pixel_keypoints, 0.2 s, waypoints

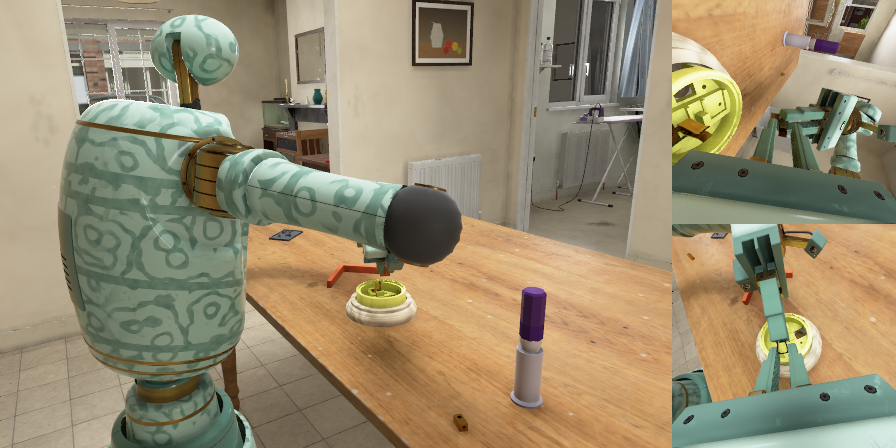R 104 90 1025, -4 50 86, 99 -7 8, 13. L 101 79 1054, 9 51 -85, -2 -86 -52, 21. Base. Camera 486, -4 -96 -26

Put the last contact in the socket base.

R556522500542563500555561500 L537510500546545503545561497
